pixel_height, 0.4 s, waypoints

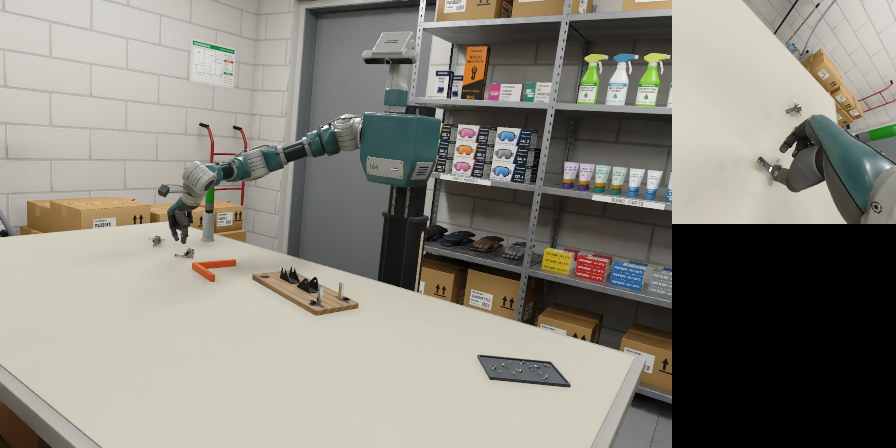R -438 355 1513, 8 99 8, -73 0 68, 11, tips 15 28 124, 15 65 125, 6 43 75, -10 40 66, -21 39 59. Base. Camera 420, 2 18 98, 100 -9 0

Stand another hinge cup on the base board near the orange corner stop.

R175247036527499476499t500500500i500500500m500500500r500500500l500500499 B500500500
